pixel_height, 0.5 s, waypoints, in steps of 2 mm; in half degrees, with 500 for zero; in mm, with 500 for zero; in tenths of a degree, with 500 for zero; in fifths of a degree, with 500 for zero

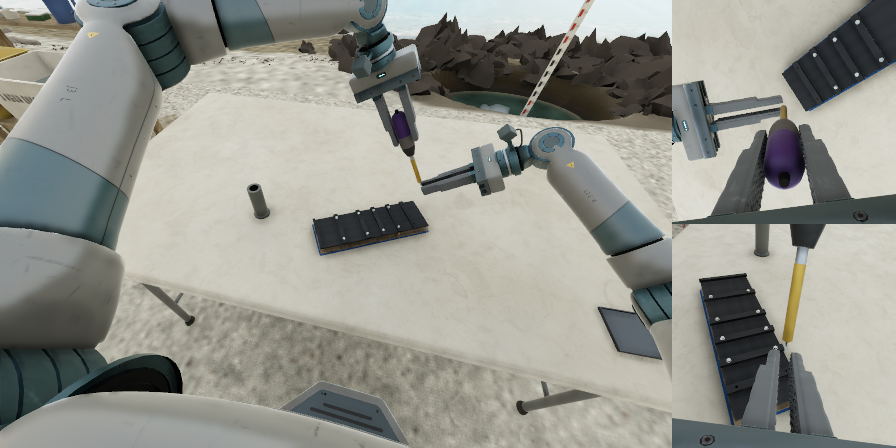R 240 462 510, -80 58 18, 23 1 97, 11. L 158 327 531, 45 89 -9, -86 46 20, 33. Base. Head 14 50. Camera 1340, 0 77 64, 100 0 0

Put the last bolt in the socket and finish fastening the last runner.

R460192448483511493504 L413140499509500537467 B500500500 E499500
